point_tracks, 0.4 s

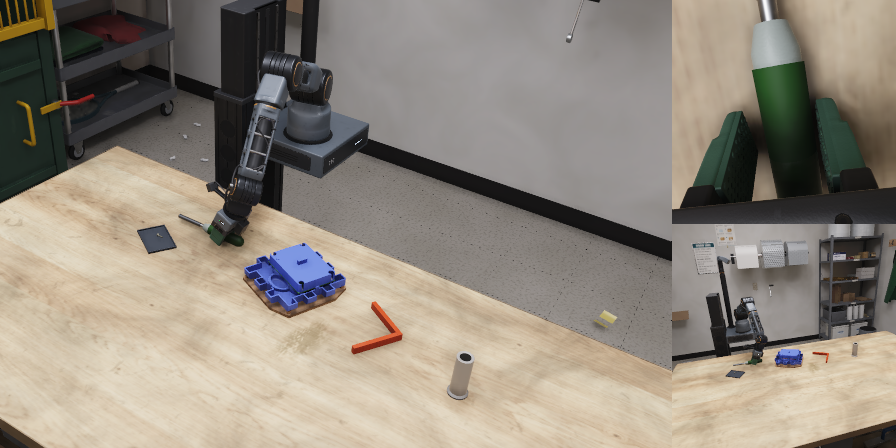R -314 28 2065, -43 61 66, 51 -43 74, 42. Base. Camera 1964, 8 -83 -55
0: (236.4, 205.9, 1.985)
1: (214.3, 238.3, 2.041)
2: (228.5, 228.2, 2.088)
base: (0.000, 0.000, 0.000)

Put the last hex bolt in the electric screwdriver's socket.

0: (236.7, 203.2, 1.981)
1: (214.6, 235.7, 2.037)
2: (228.8, 225.7, 2.083)
